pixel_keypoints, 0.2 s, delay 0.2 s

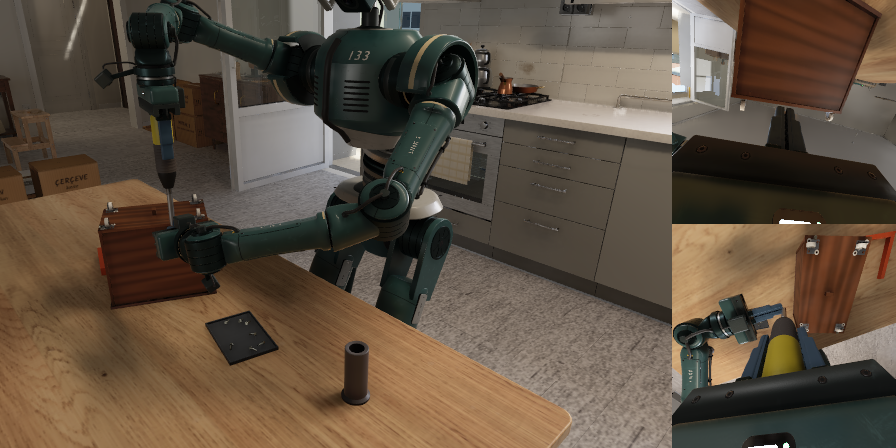R -325 -140 945, -2 92 39, -53 -34 78, 37. L -321 15 995, -52 -14 84, -85 20 -49, 2. Base. Camera 577, 1 -93 -38

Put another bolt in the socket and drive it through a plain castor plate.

R321289500330388513326385483 L356525500330512497347506502 B500500500
